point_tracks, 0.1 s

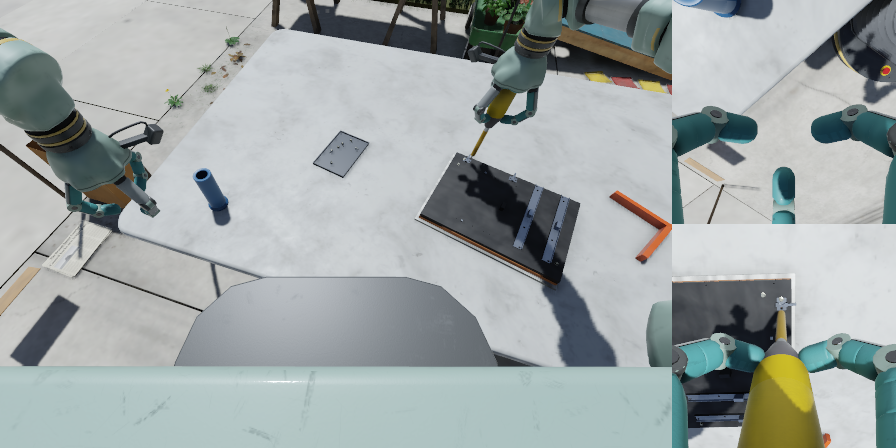R 351 -237 655, 1 51 86, 90 -38 21, 28, tips 0 -24 132, 18 9 132, -19 10 132. L -345 -34 507, 0 52 85, 87 42 -26, 44, tips 0 30 133, 26 -15 133, -26 -15 133. Base. Head 0 59. Camera 1356, 0 -52 -86
0: (520.8, 64.6, 0.552)
1: (483.7, 120.3, 0.649)
2: (500.5, 113.9, 0.660)
3: (0.000, -0.024, 0.132)
4: (0.018, 0.009, 0.132)
5: (-0.019, 0.010, 0.132)
10: (84.5, 152.9, 0.404)
11: (148.4, 210.6, 0.499)
12: (122.8, 195.7, 0.515)
13: (0.000, 0.030, 0.133)
14: (0.026, -0.015, 0.133)
15: (-0.026, -0.015, 0.133)
base: (0.000, 0.000, 0.000)
head: (0.001, 1.021)

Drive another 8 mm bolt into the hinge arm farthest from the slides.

0: (519.2, 67.4, 0.556)
1: (485.2, 121.3, 0.655)
2: (496.9, 116.9, 0.663)
3: (0.000, -0.003, 0.117)
4: (-0.005, -0.008, 0.109)
5: (0.005, -0.005, 0.112)
14: (0.026, -0.015, 0.132)
15: (-0.026, -0.015, 0.132)
head: (0.002, 1.021)
